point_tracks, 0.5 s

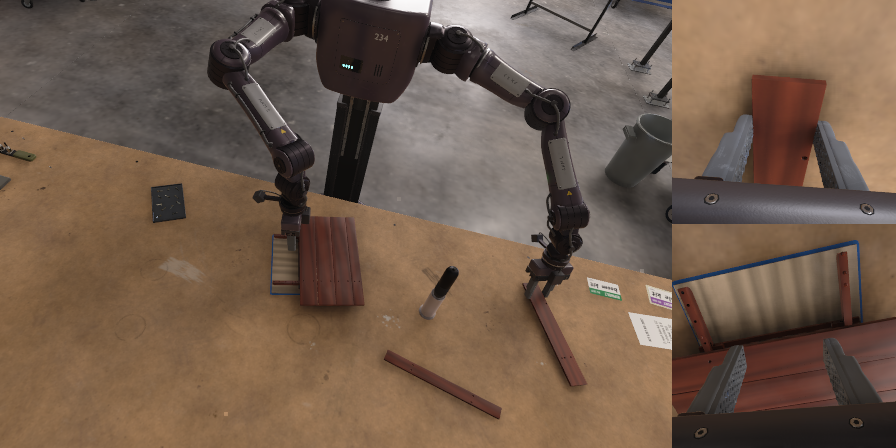R -119 36 1156, -7 64 76, 6 -76 64, 60. L 603 207 1248, -9 81 59, 98 -2 18, 47. Base. Camera 1038, 12 -63 -77
0: (291.8, 206.9, 1.064)
1: (290.5, 247.3, 1.130)
2: (294.0, 224.8, 1.182)
10: (551.7, 262.1, 1.177)
11: (546.0, 291.6, 1.253)
12: (526.0, 292.7, 1.242)
base: (0.000, 0.000, 0.000)

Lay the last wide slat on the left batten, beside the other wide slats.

0: (277.5, 197.8, 1.069)
1: (299.6, 238.6, 1.116)
2: (292.6, 219.4, 1.182)
10: (537.1, 247.3, 1.178)
11: (523.4, 279.2, 1.250)
12: (507.9, 277.7, 1.232)
